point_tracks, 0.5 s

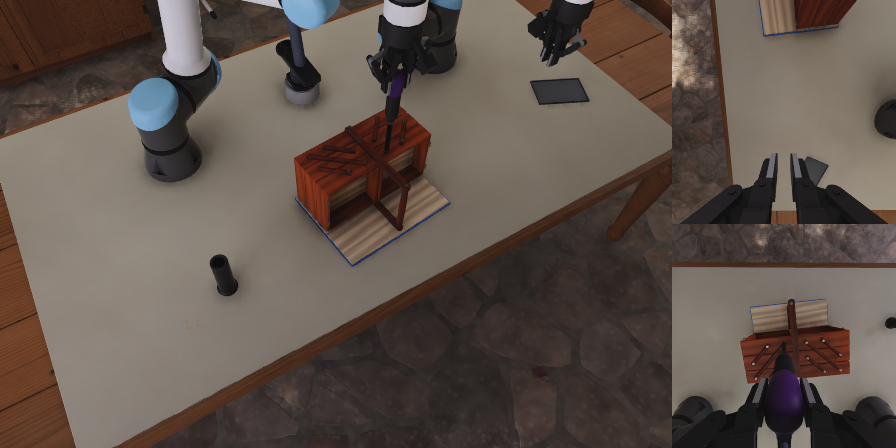R 119 -284 1069, 0 55 83, -87 41 -28, 34. L 478 -379 1205, 0 55 84, -49 -73 48, 14. Camera 1119, 0 -55 -83
0: (401.6, 27.0, 0.969)
1: (406.6, 74.3, 1.076)
2: (383.5, 83.6, 1.061)
10: (569.4, 5.1, 1.105)
11: (544.8, 48.3, 1.213)
12: (555.2, 57.1, 1.197)

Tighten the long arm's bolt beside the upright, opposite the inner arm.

0: (401.5, 28.9, 0.972)
1: (404.4, 76.7, 1.078)
2: (385.5, 84.3, 1.066)
